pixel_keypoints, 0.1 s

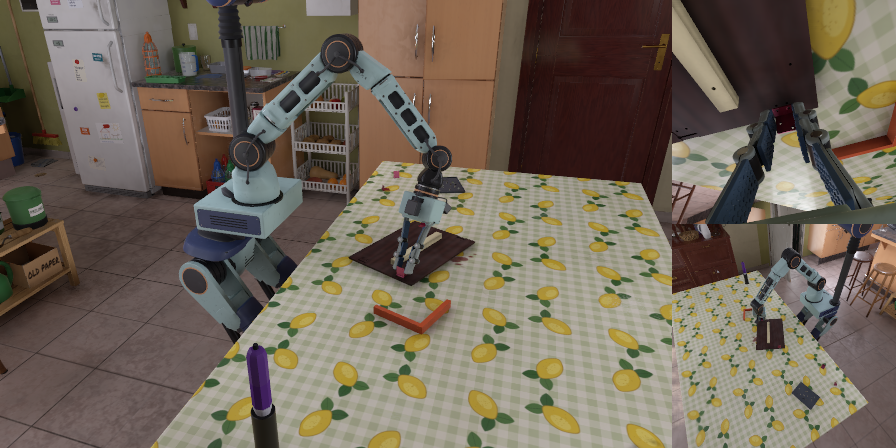R 177 103 1345, -28 96 11, 72 28 -63, 22. Base. Camera 726, -3 -90 -43

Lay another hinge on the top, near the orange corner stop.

R581494502564558497570561507
